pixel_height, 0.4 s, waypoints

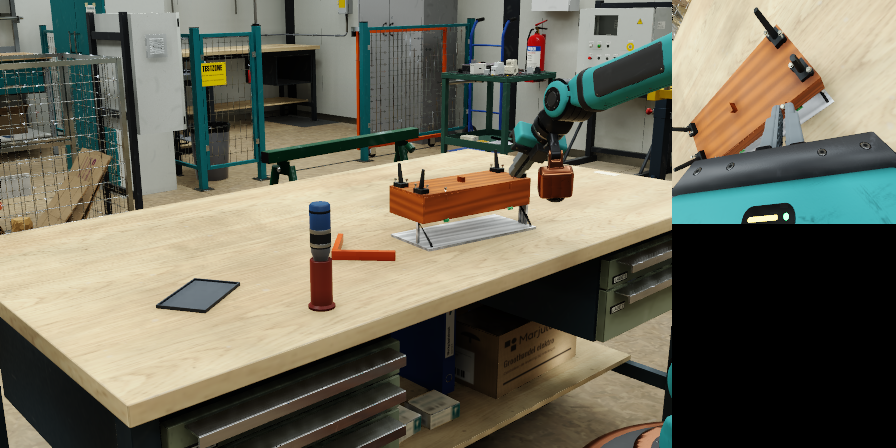R 398 359 1743, -33 76 57, 94 30 14, 6. Camera 505, 0 26 96, 100 2 0

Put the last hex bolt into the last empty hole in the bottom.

R513170143500500500494
